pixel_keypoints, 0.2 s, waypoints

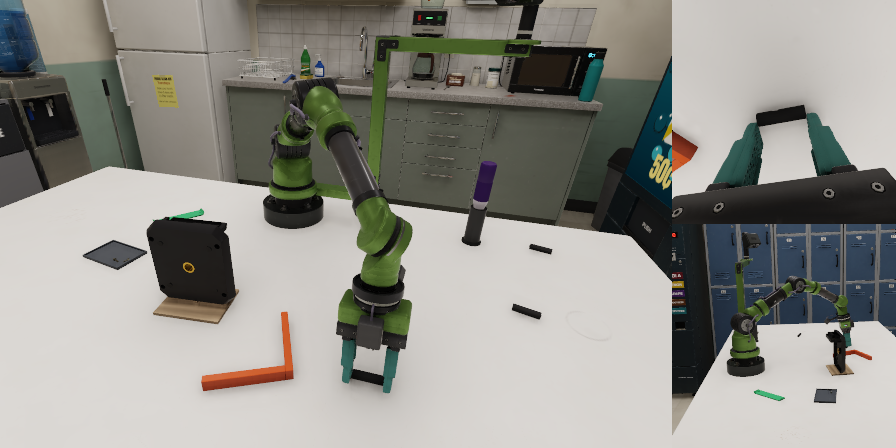R 47 221 534, -7 95 31, 96 14 -23, 49. Camera 468, 3 -88 -47

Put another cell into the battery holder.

R539616499510716499552731501
